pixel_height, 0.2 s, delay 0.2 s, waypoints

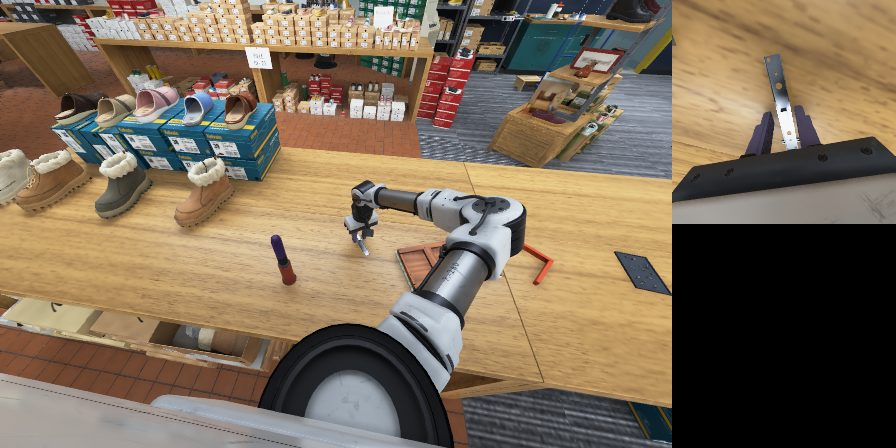R 89 688 512, 1 100 0, -91 1 -41, 30. Base. Head 9 50. Camera 705, 0 77 64, 100 0 0

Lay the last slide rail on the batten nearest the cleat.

R358236017500500500470 B500499500
